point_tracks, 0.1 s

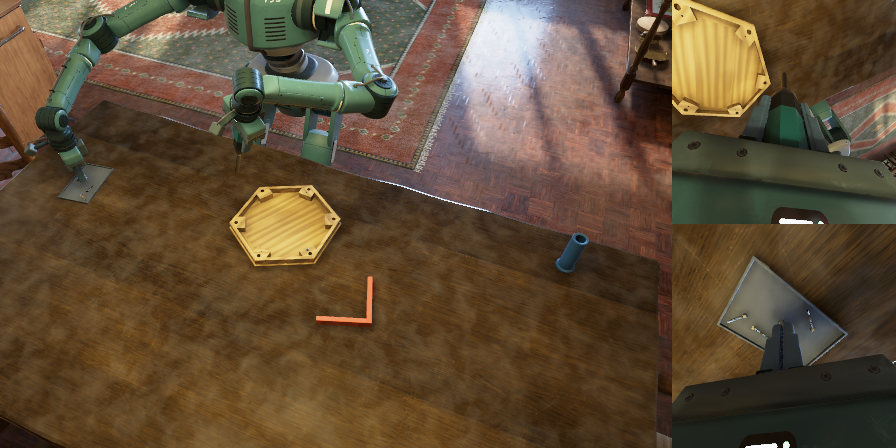R -745 -138 1523, 0 65 76, -59 -62 52, 2. L -229 -200 1259, -23 40 89, -57 -80 21, 34. Base. Camera 1111, 0 -64 -77
0: (64.1, 144.3, 1.432)
1: (81.5, 177.8, 1.517)
2: (79.0, 173.6, 1.529)
10: (243.8, 110.9, 1.153)
11: (234.5, 131.7, 1.265)
12: (246.2, 148.6, 1.254)
base: (0.000, 0.000, 0.000)

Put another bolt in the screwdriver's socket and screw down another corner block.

0: (67.3, 138.7, 1.418)
1: (85.7, 173.3, 1.501)
2: (83.0, 169.9, 1.512)
10: (243.9, 110.5, 1.152)
11: (238.1, 136.6, 1.260)
12: (242.5, 142.9, 1.256)
